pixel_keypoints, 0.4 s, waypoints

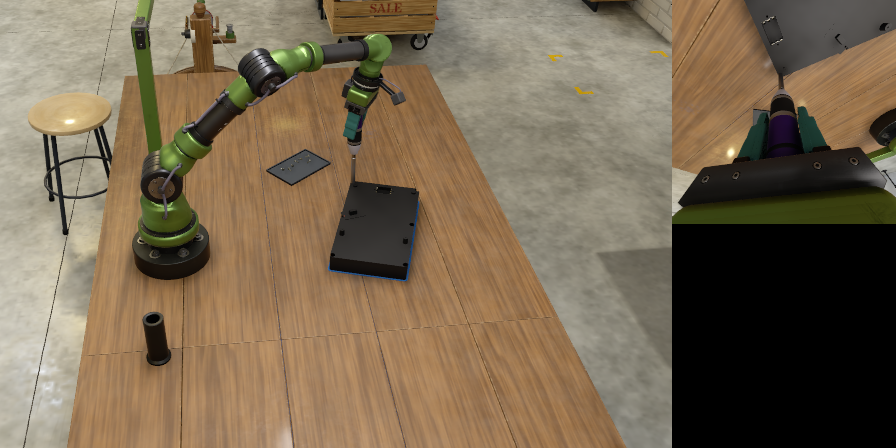R 41 -229 1858, -22 74 64, -37 55 -75, 39. Camera 1902, 3 -79 -61

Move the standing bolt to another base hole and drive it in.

R527295499516355492514361508
